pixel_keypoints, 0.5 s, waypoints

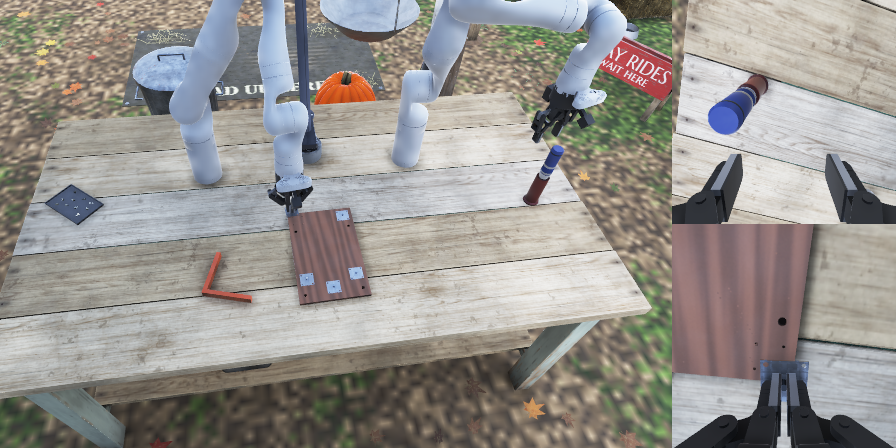R -127 -53 1318, -3 63 78, -96 19 -20, 4. L 574 -248 1248, -4 62 78, -90 32 -29, 62. Camera 1844, 3 -63 -78

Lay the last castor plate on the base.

R459433519463476517458477518 L748310514717371512738359514
